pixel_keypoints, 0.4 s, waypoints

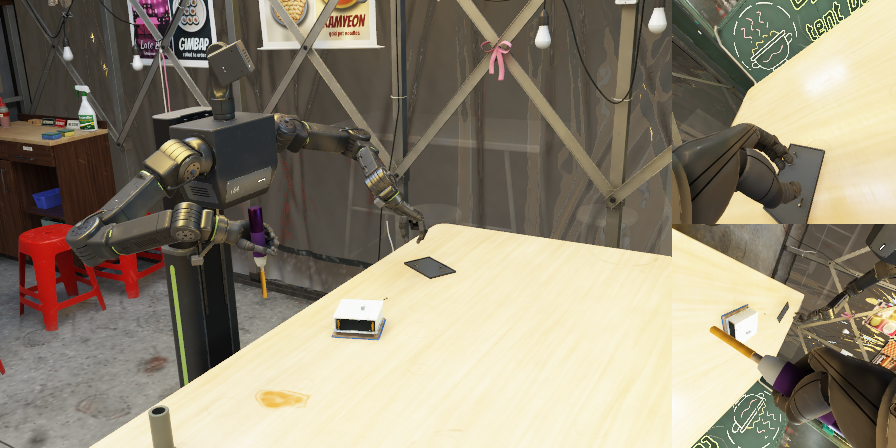R -145 63 1627, 86 42 -28, 38 -18 91, 0, tips 13 37 101, 18 42 104, 5 38 101, -10 40 102, -22 38 90. L 232 46 2165, 6 96 26, -98 1 20, 22, tips 13 -22 104, 20 -56 106, 5 -57 105, -8 -34 55, -18 -33 50. Base. Camera 837, -5 -95 -31

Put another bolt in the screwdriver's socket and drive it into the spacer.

R393507499433542497438538501t503523488i498477487m499498499r500500500l500498500 L574464499568521499582521499t500500500i500500500m500500500r500500500l500500500 B493538501
